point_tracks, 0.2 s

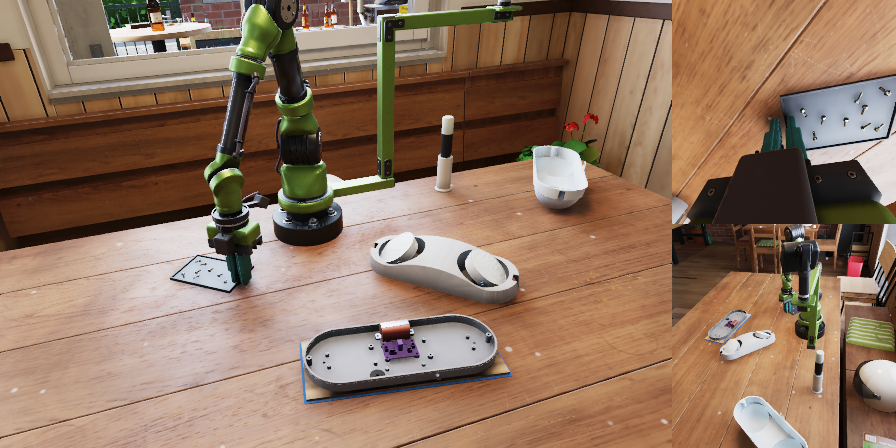R -195 106 942, 4 87 49, -93 -15 34, 10. Camera 556, -5 -87 -49
0: (231.6, 223.9, 0.883)
1: (246.8, 276.0, 0.937)
2: (234.1, 273.2, 0.947)

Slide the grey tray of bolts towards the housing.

0: (243.8, 227.2, 0.869)
1: (259.0, 280.0, 0.922)
2: (246.2, 277.4, 0.932)
